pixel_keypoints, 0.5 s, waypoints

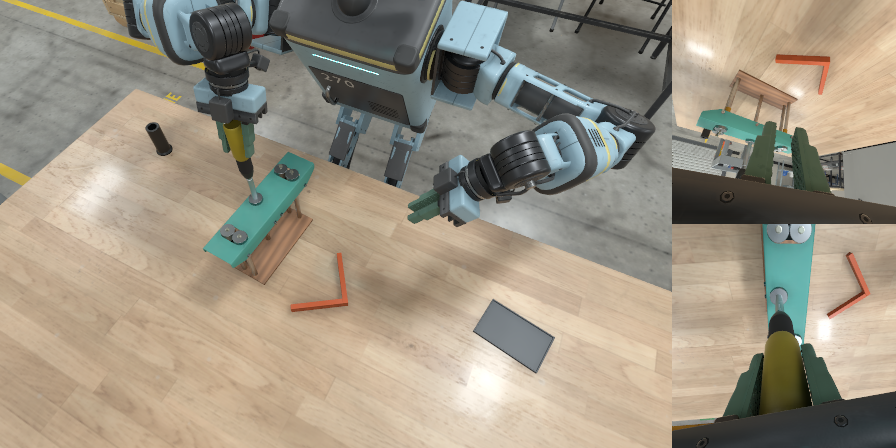R -183 -144 764, -4 71 70, 95 24 -19, 35. L 150 -23 769, -63 36 69, -13 83 -55, 17. Base. Camera 901, -2 -54 -84

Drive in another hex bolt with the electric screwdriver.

R403262476402355477420361481 L632440500 B500500500
